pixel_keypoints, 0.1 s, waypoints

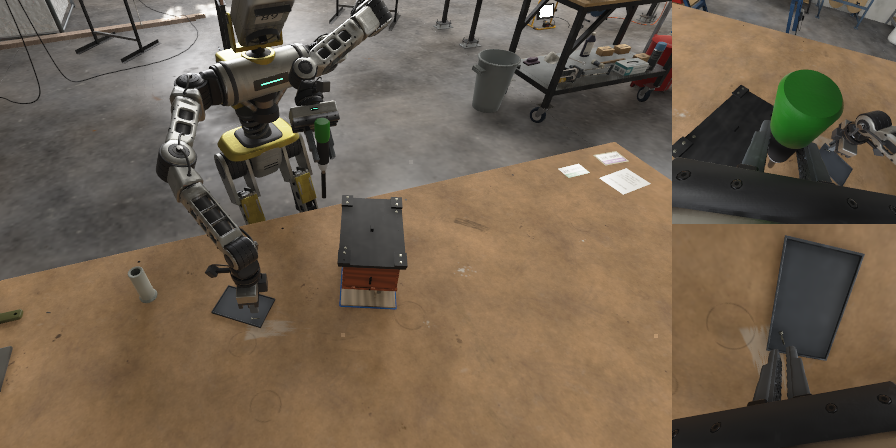R -213 214 1058, 0 71 71, -10 -70 71, 8. L -29 -164 965, 25 96 -10, -95 22 -22, 29. Base. Camera 960, 0 -71 -71

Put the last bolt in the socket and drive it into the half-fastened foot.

R411578500418629498418612503 L475326500483397503491394496 B500500500
